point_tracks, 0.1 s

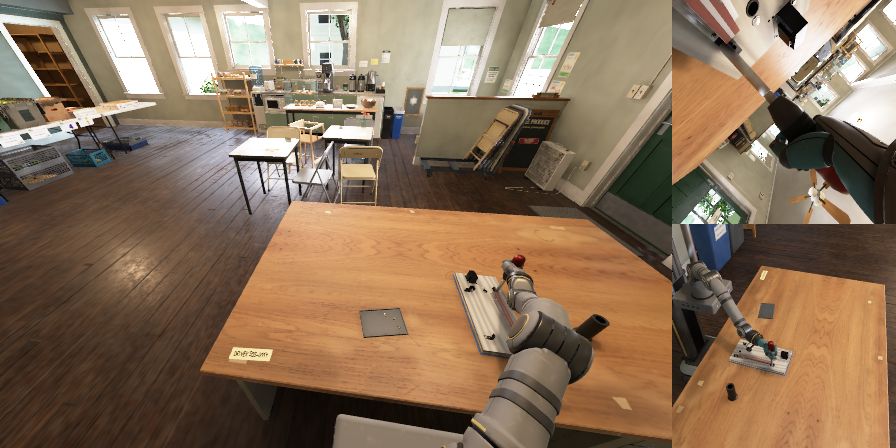R 663 143 792, 92 -18 35, -39 -49 78, 0, tips 31 55 86, 16 30 60, 5 29 59. Base. Camera 732, 0 -80 -59
0: (500.0, 272.2, 0.750)
1: (525.4, 265.4, 0.785)
2: (519.6, 261.8, 0.800)
3: (0.031, 0.055, 0.086)
4: (0.016, 0.030, 0.060)
5: (0.005, 0.029, 0.059)
base: (0.000, 0.000, 0.000)

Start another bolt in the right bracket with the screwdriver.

0: (499.5, 273.0, 0.753)
1: (525.0, 266.0, 0.786)
2: (519.2, 262.4, 0.802)
3: (0.028, 0.062, 0.081)
4: (0.018, 0.037, 0.043)
5: (0.005, 0.039, 0.046)
